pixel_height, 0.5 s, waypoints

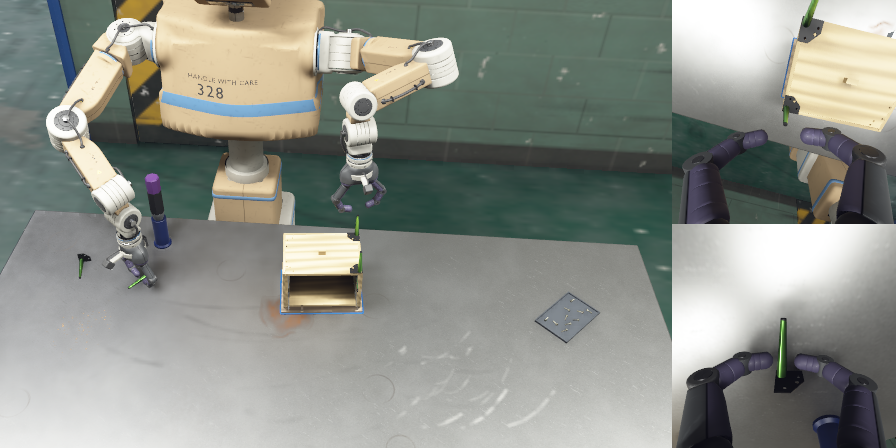R -465 1417 1360, 4 100 5, -74 0 68, 21, tips 0 -19 130, 0 18 130. L 90 1191 1397, 4 100 1, -96 4 -29, 33, tips 0 25 130, 0 -25 131. Base. Camera 1416, 2 66 75, 100 -3 0

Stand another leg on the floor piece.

R141279000500500500486t500507500i500493500 L358208225500500500501t500500500i500500500 B500500500
